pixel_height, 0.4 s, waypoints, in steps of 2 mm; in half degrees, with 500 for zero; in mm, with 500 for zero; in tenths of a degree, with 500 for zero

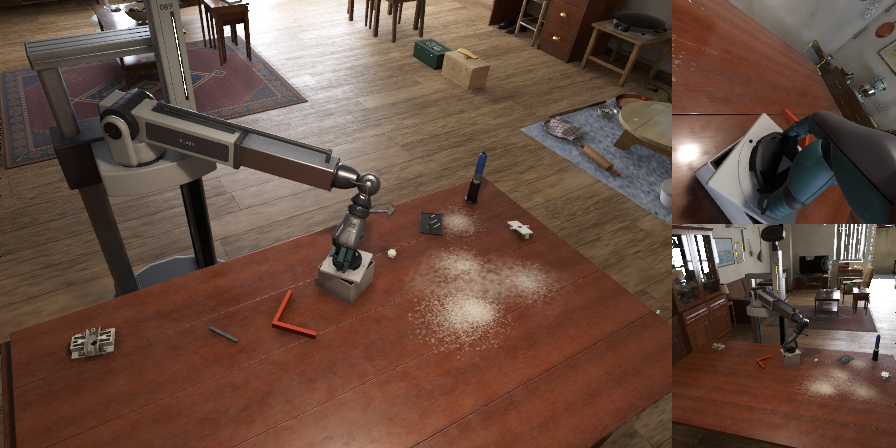R 72 1043 1040, -12 99 6, -38 1 -92, 84, tips 15 0 123, 24 99 121, 6 98 123, -7 29 64, -17 31 57. Base. Camera 1919, 2 66 75, 100 -3 0

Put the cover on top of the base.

R347256438500500500509t500490499i500506497m500508500r500501506l500500504
